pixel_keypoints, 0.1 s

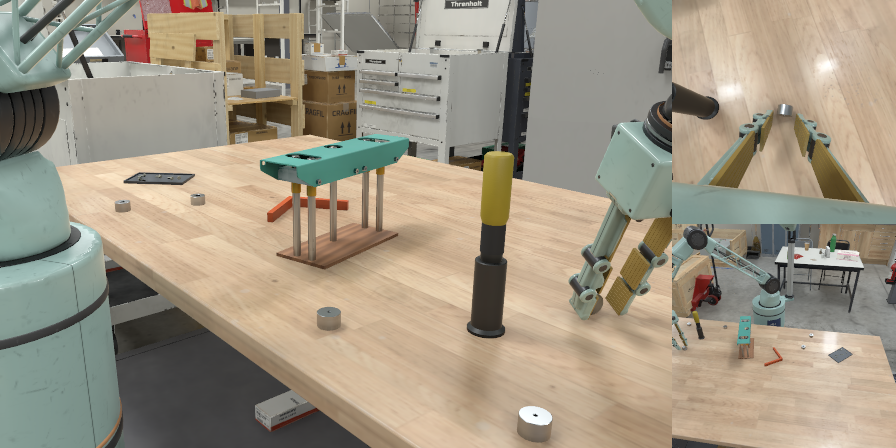R 347 94 839, -10 77 63, 97 -7 25, 44. Base. Camera 371, 0 -96 -30

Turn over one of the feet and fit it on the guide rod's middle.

R800502499
